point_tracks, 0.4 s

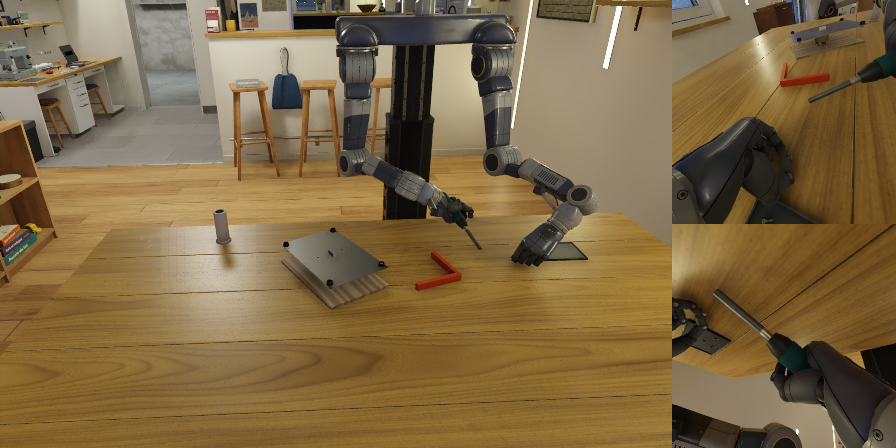R 415 -52 1394, 97 -19 17, 3 75 66, 0, tips 35 64 103, 20 38 68, 6 36 68, -9 32 65, -21 30 63. L 513 106 1306, -27 70 66, 73 -31 62, 0, tips 19 -39 106, 20 -51 108, 7 -44 64, -11 -42 57, -22 -42 52. Base. Camera 677, -2 -90 -44
0: (435.4, 213.3, 1.374)
1: (472.7, 203.2, 1.388)
2: (471.6, 208.3, 1.401)
3: (0.035, 0.064, 0.103)
4: (0.020, 0.038, 0.068)
5: (0.006, 0.036, 0.068)
6: (-0.009, 0.032, 0.065)
7: (-0.021, 0.030, 0.063)
10: (539.8, 231.2, 1.227)
11: (517.6, 259.0, 1.313)
12: (514.2, 261.5, 1.300)
13: (0.019, -0.039, 0.106)
14: (0.020, -0.051, 0.108)
15: (0.007, -0.044, 0.064)
16: (-0.011, -0.042, 0.057)
17: (-0.022, -0.042, 0.052)
base: (0.000, 0.000, 0.000)

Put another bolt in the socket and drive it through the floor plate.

0: (449.9, 222.7, 1.365)
1: (476.9, 209.9, 1.423)
2: (475.6, 215.6, 1.433)
3: (0.034, 0.065, 0.102)
4: (0.020, 0.045, 0.057)
5: (0.006, 0.042, 0.057)
6: (-0.010, 0.042, 0.050)
7: (-0.023, 0.040, 0.048)
10: (539.3, 231.9, 1.228)
11: (517.2, 259.5, 1.314)
12: (513.8, 262.0, 1.302)
13: (0.019, -0.043, 0.104)
14: (0.020, -0.047, 0.105)
17: (-0.021, -0.041, 0.052)
